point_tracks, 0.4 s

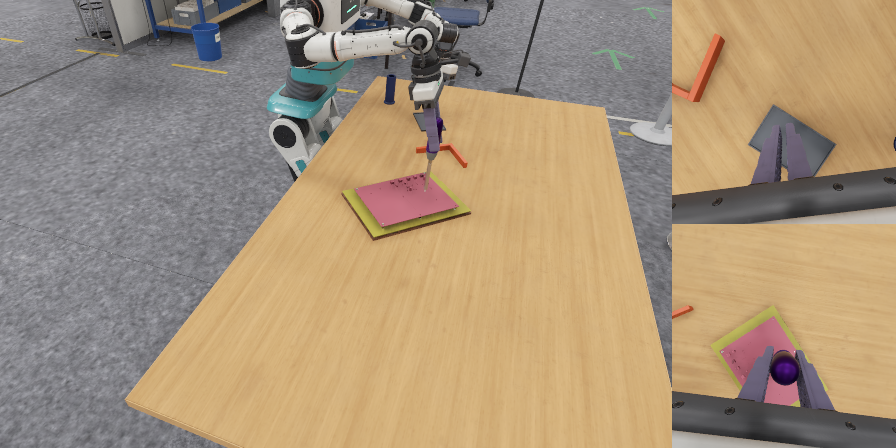R 254 -208 1099, 24 79 56, -34 61 -72, 32. L 344 -437 1612, -14 83 55, -71 -47 53, 8. Base. Camera 783, 0 -76 -64
0: (429.0, 96.3, 1.032)
1: (436.5, 136.5, 1.118)
2: (432.9, 146.2, 1.080)
10: (435.4, 73.4, 1.547)
11: (423.9, 104.8, 1.619)
12: (430.1, 107.2, 1.605)
base: (0.000, 0.000, 0.000)

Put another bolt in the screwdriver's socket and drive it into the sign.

0: (426.2, 105.4, 1.014)
1: (432.9, 148.7, 1.088)
2: (431.5, 152.6, 1.074)
10: (431.4, 74.1, 1.544)
11: (422.7, 104.7, 1.627)
12: (427.6, 107.6, 1.608)
